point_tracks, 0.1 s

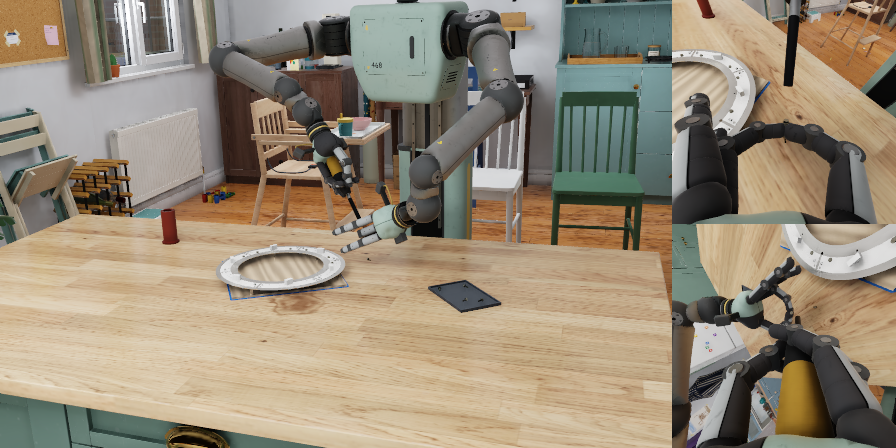R 28 -103 1876, 45 82 -37, -37 54 76, 21, tips 0 -3 143, 23 -7 141, 0 36 148, -23 -9 141. L 80 24 1838, -48 28 83, 82 -19 54, 0, tips 0 9 128, 23 -87 141, 0 -5 130, -23 -78 145. Base. Camera 622, -4 -96 -28
0: (325.0, 144.5, 1.920)
1: (349.3, 177.0, 1.861)
2: (343.0, 186.5, 1.892)
3: (0.000, -0.003, 0.143)
4: (0.023, -0.007, 0.141)
5: (0.000, 0.036, 0.148)
6: (-0.023, -0.009, 0.141)
10: (394.4, 219.0, 1.739)
11: (370.8, 232.0, 1.844)
12: (364.3, 233.7, 1.833)
13: (0.000, 0.009, 0.128)
14: (0.023, -0.087, 0.141)
15: (0.000, -0.005, 0.130)
16: (-0.023, -0.078, 0.145)
base: (0.000, 0.000, 0.000)

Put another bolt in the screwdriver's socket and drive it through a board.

0: (325.1, 145.0, 1.919)
1: (348.4, 179.2, 1.865)
2: (344.5, 185.3, 1.885)
3: (0.000, 0.019, 0.128)
4: (0.023, -0.008, 0.141)
5: (0.000, 0.011, 0.142)
10: (393.9, 218.5, 1.741)
11: (370.3, 231.4, 1.846)
12: (363.7, 233.1, 1.835)
13: (0.000, 0.005, 0.127)
15: (0.000, 0.001, 0.126)
16: (-0.023, -0.077, 0.145)
